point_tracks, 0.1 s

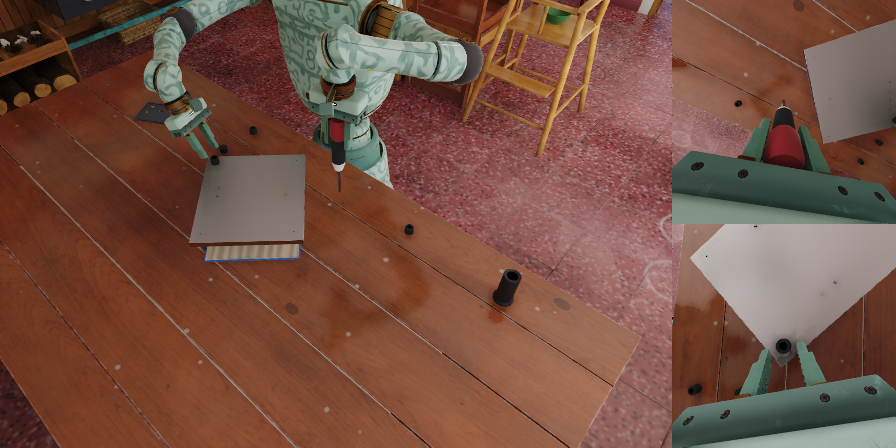R -339 -199 1310, 38 75 54, -46 66 -59, 36. L 5 -181 1065, 0 67 74, -88 -35 32, 37. Base. Camera 972, -1 -67 -74
0: (182.1, 108.4, 1.245)
1: (213.4, 142.1, 1.326)
2: (200.5, 154.1, 1.293)
10: (337.4, 90.6, 0.977)
11: (325.7, 135.1, 1.075)
12: (349.2, 143.0, 1.056)
base: (0.000, 0.000, 0.000)

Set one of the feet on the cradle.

0: (177.9, 100.7, 1.233)
1: (209.8, 135.2, 1.314)
2: (196.6, 147.1, 1.281)
10: (337.3, 89.9, 0.976)
11: (333.2, 137.1, 1.068)
12: (341.4, 139.8, 1.062)
